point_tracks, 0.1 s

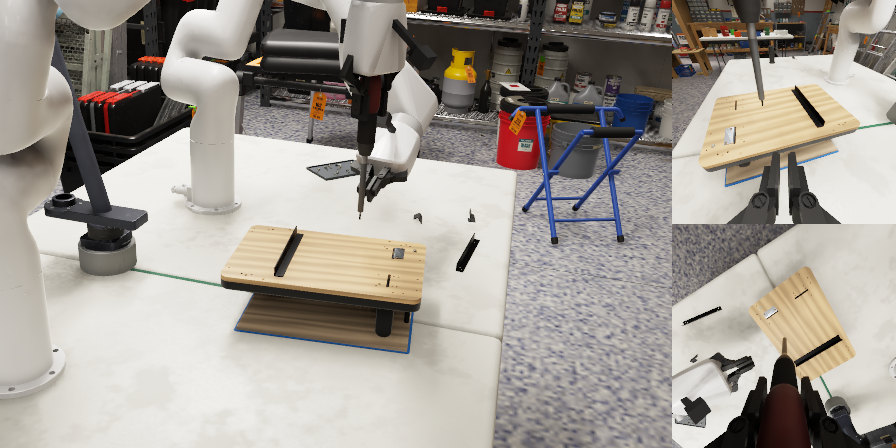R 52 -189 1080, -6 91 40, -69 26 -68, 34. L 61 -67 1270, -42 68 -60, -90 -22 38, 8. Camera 610, 5 -91 -40
0: (375.0, 20.3, 1.032)
1: (379.9, 98.2, 1.098)
2: (357.1, 103.0, 1.062)
10: (393.0, 145.4, 1.342)
11: (361.5, 184.3, 1.275)
12: (375.6, 187.4, 1.265)

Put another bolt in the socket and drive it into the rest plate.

0: (396.8, 27.8, 1.037)
1: (392.0, 105.8, 1.094)
2: (387.5, 108.5, 1.077)
10: (395.3, 133.8, 1.375)
11: (368.4, 180.3, 1.323)
12: (382.9, 183.1, 1.313)
